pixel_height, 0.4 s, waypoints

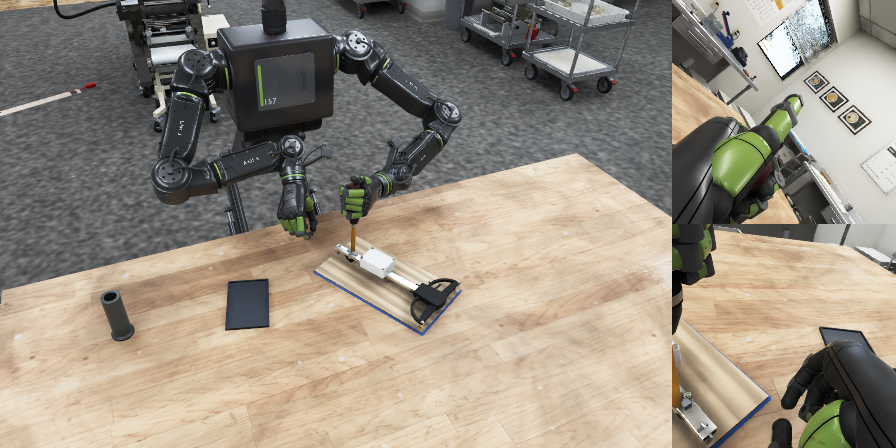R -52 842 1020, 38 90 -21, -27 -11 -96, 2, tips 18 35 106, 18 60 108, 6 43 74, -10 41 66, -21 39 59. L -9 687 990, -97 -12 -19, -21 14 97, 0, tips 68 -94 79, 21 -39 75, 5 -32 67, -11 -30 64, -29 -45 75. Base. Camera 907, 0 62 79, 100 -1 0

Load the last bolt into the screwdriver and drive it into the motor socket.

R312235064500500500499t500501500i500499501m500500500r500500500l500500500 L329192216500500501500t497498500i500500496m500498495r499498497l500500499 B500500500
